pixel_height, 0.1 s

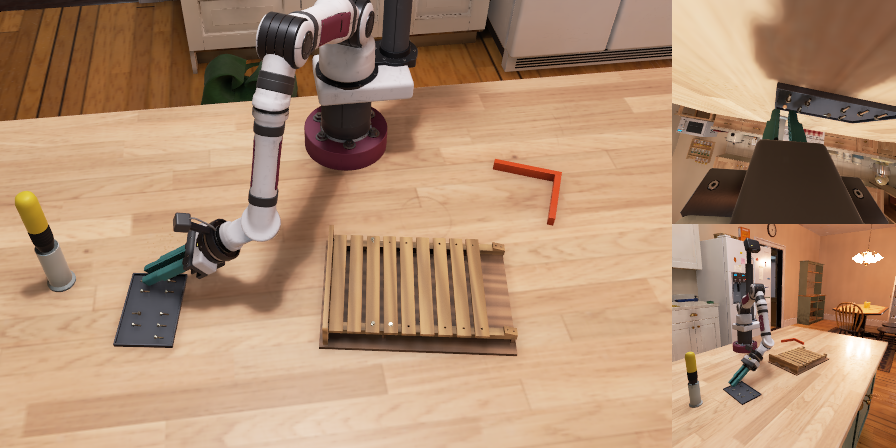R -315 969 774, -82 57 3, 2 9 -100, 12. Camera 995, 0 74 68, 100 0 0

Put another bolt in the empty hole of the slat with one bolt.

R148275021500499500500
